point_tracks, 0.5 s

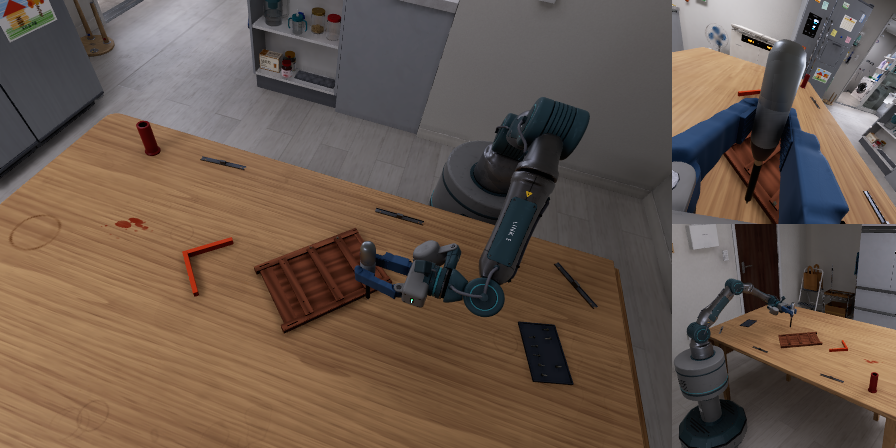R 63 75 824, -90 -27 33, 42 -72 55, 29. Base. Camera 887, 9 -61 -79
0: (417.7, 274.9, 0.784)
1: (359.4, 266.3, 0.811)
2: (368.0, 248.9, 0.838)
base: (0.000, 0.000, 0.000)

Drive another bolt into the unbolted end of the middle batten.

0: (393.9, 277.2, 0.815)
1: (341.2, 259.2, 0.835)
2: (344.9, 252.5, 0.847)
